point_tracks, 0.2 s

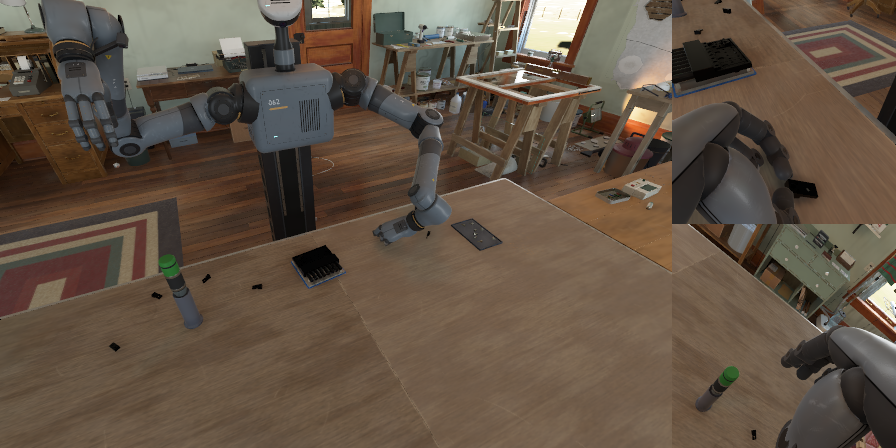R -478 -196 694, 1 80 60, 38 56 -74, 96, tips 17 -13 122, 29 106 123, 6 107 125, -18 107 121. L 170 40 1124, -9 35 93, 94 -28 19, 0, tips 17 -33 107, 25 -56 110, 6 -45 63, -14 -43 56. Base. Camera 722, -2 -80 -60
0: (81.5, 68.9, 0.622)
1: (112.0, 121.2, 0.737)
2: (104.9, 140.4, 0.652)
3: (0.017, -0.013, 0.122)
4: (0.029, 0.106, 0.123)
5: (0.006, 0.107, 0.125)
6: (-0.018, 0.107, 0.121)
10: (393.5, 222.4, 1.012)
11: (387.3, 233.8, 1.126)
12: (381.9, 235.5, 1.122)
13: (0.017, -0.033, 0.107)
14: (0.025, -0.056, 0.110)
15: (0.006, -0.045, 0.063)
16: (-0.014, -0.043, 0.056)
base: (0.000, 0.000, 0.000)

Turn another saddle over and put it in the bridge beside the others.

0: (81.5, 68.9, 0.622)
1: (111.9, 121.3, 0.737)
2: (104.8, 140.4, 0.652)
4: (0.029, 0.106, 0.124)
10: (394.0, 218.7, 1.002)
11: (387.7, 230.6, 1.116)
12: (382.2, 232.3, 1.112)
13: (0.017, -0.039, 0.104)
14: (0.025, -0.051, 0.107)
16: (-0.013, -0.043, 0.056)
